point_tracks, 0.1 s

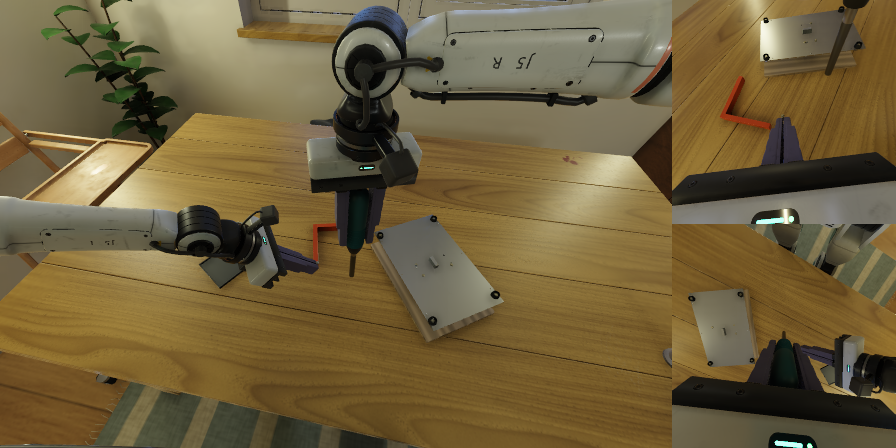R 31 17 443, 0 65 76, -99 10 -9, 31. L -56 93 607, 57 32 75, 40 70 -60, 2. Base. Camera 1363, 0 -65 -76
0: (359.7, 175.0, 0.352)
1: (369.9, 232.1, 0.445)
2: (338.8, 235.4, 0.440)
10: (268.1, 252.3, 0.517)
11: (311.0, 269.3, 0.601)
12: (307.7, 261.5, 0.614)
base: (0.000, 0.000, 0.000)

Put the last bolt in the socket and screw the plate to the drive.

0: (359.9, 174.9, 0.351)
1: (360.7, 233.0, 0.443)
2: (348.2, 234.4, 0.441)
10: (270.0, 257.2, 0.520)
11: (317.5, 272.5, 0.595)
12: (315.1, 264.9, 0.607)
